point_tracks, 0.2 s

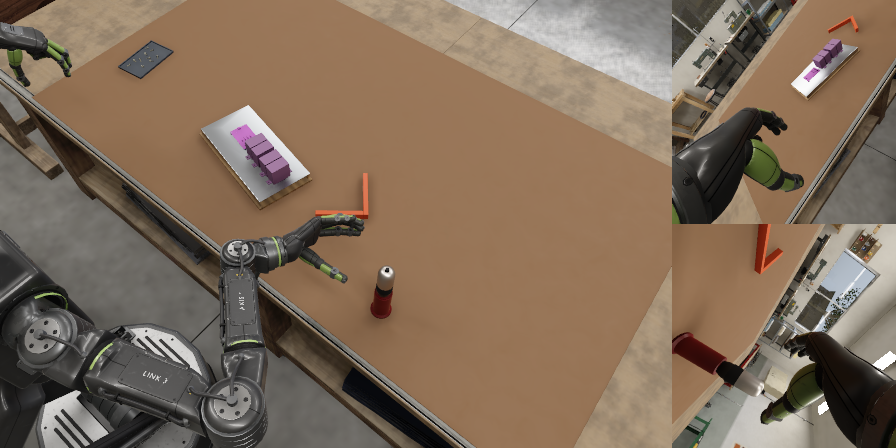R 27 59 1051, 95 32 -1, 26 -77 59, 96, tips 15 -12 123, 21 106 124, 4 106 125, -12 107 122, -28 101 104. L -673 -344 1217, 0 55 84, -90 36 -23, 75, tips 15 -2 125, 24 -92 126, 7 -92 125, -10 -40 66, -21 -39 59. Base. Camera 1863, 0 -54 -84
0: (291.5, 233.3, 1.052)
1: (341.0, 276.2, 1.017)
2: (355.2, 229.8, 1.085)
3: (0.015, -0.012, 0.123)
4: (0.021, 0.106, 0.124)
5: (0.004, 0.106, 0.125)
6: (-0.012, 0.107, 0.122)
7: (-0.028, 0.101, 0.104)
10: (18.5, 30.1, 1.116)
11: (23.5, 80.6, 1.206)
12: (65.8, 68.4, 1.228)
13: (0.015, -0.002, 0.125)
14: (0.024, -0.092, 0.126)
15: (0.007, -0.092, 0.125)
16: (-0.010, -0.040, 0.066)
17: (-0.021, -0.039, 0.059)
base: (0.000, 0.000, 0.000)

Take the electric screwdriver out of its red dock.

0: (301.5, 249.3, 1.073)
1: (350.6, 289.9, 1.029)
2: (364.4, 244.8, 1.100)
7: (-0.028, 0.104, 0.103)
14: (0.024, -0.092, 0.125)
15: (0.007, -0.091, 0.125)
16: (-0.010, -0.041, 0.065)
17: (-0.021, -0.039, 0.060)
